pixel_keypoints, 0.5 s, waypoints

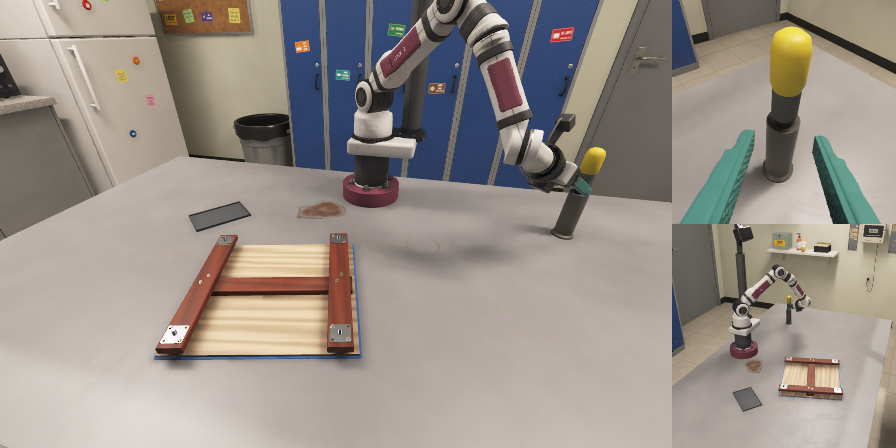R 503 -82 669, 78 19 60, 47 45 -76, 50. Camera 434, -2 -85 -52

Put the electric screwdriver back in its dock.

done
